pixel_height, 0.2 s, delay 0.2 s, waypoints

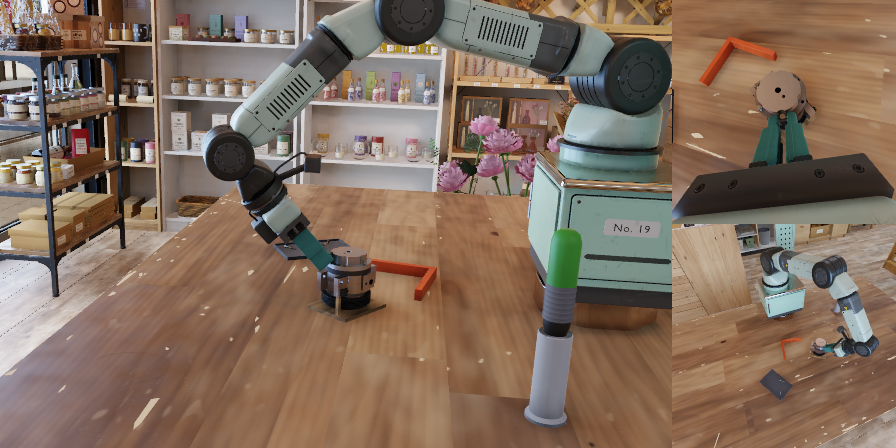R -13 342 1078, 62 76 20, 28 2 -96, 11. Camera 430, 1 26 97, 100 -3 0

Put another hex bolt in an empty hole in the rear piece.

R316240109500499500504
